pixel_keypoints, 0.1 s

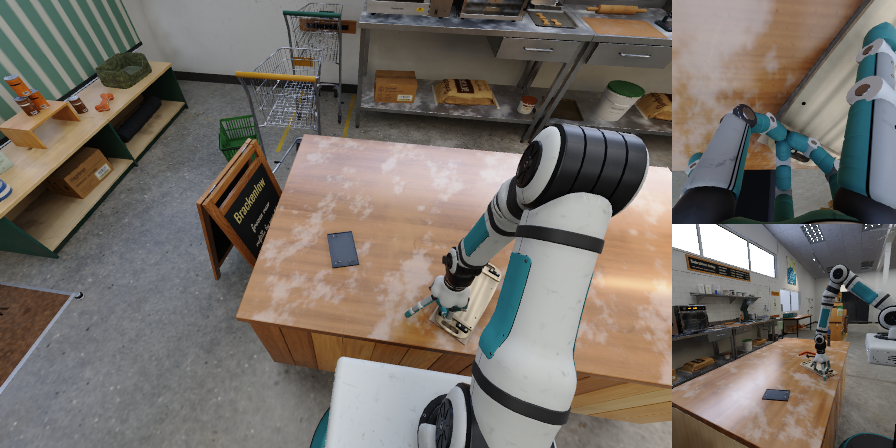R 329 258 910, 5 66 75, 51 63 -59, 3, tips 0 -9 132, 110 -36 132, 6 8 133, -6 7 133, -109 -35 133. Base. Camera 900, 0 -62 -78

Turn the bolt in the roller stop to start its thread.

R613594500602616504607630496t500497500i501500499m501502500r499503499l499499499 B500500500
